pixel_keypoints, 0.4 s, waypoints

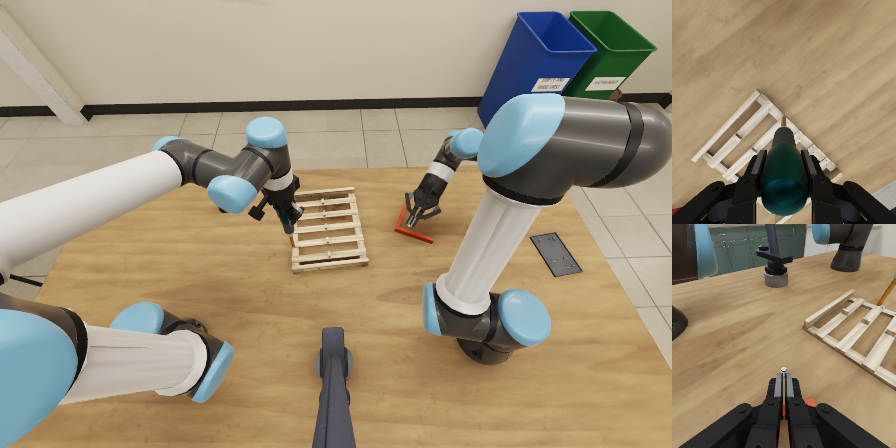R 245 -12 912, -48 87 11, -81 -49 32, 2. L -139 -25 794, -1 55 84, -79 -52 33, 37. Camera 850, 0 -53 -85

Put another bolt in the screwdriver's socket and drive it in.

R575449534555494518552491516 L443445504443481502456493506
